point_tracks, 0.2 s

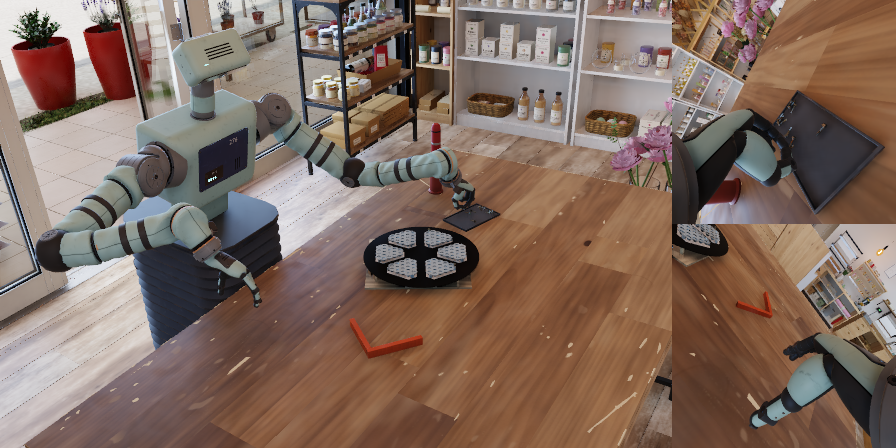R -215 160 1527, 8 87 48, 89 15 -42, 81, tips 13 -11 103, 18 87 105, 3 89 105. L 379 -45 2068, -3 85 53, -83 28 -48, 0, tips 15 -34 90, 16 -46 91, 5 -37 57. Base. Camera 1007, -7 -87 -48
0: (230.2, 248.7, 1.470)
1: (219.6, 290.6, 1.548)
2: (257.4, 299.5, 1.506)
3: (0.013, -0.011, 0.103)
4: (0.018, 0.087, 0.105)
5: (0.003, 0.089, 0.105)
10: (466.4, 172.7, 2.004)
11: (458.6, 208.9, 2.063)
12: (463.6, 207.1, 2.073)
13: (0.015, -0.034, 0.090)
14: (0.016, -0.046, 0.091)
15: (0.005, -0.037, 0.057)
base: (0.000, 0.000, 0.000)

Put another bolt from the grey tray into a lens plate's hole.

0: (230.3, 248.8, 1.470)
1: (219.6, 290.7, 1.548)
2: (257.4, 299.6, 1.506)
4: (0.018, 0.089, 0.104)
10: (468.3, 172.7, 1.998)
11: (458.8, 208.0, 2.061)
12: (464.0, 206.4, 2.070)
13: (0.015, -0.036, 0.089)
14: (0.016, -0.044, 0.090)
